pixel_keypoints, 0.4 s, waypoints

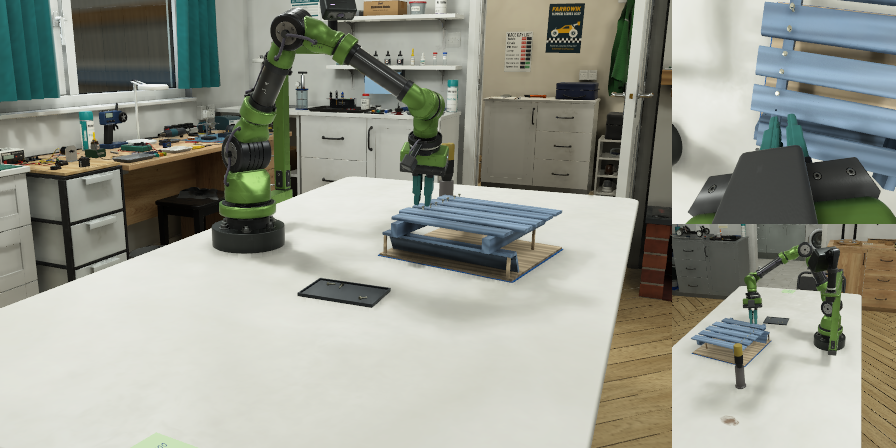R 189 -56 1479, 4 83 55, 96 13 -25, 12. Camera 430, 0 -97 -24

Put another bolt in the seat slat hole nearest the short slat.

R580382464577453471588459462
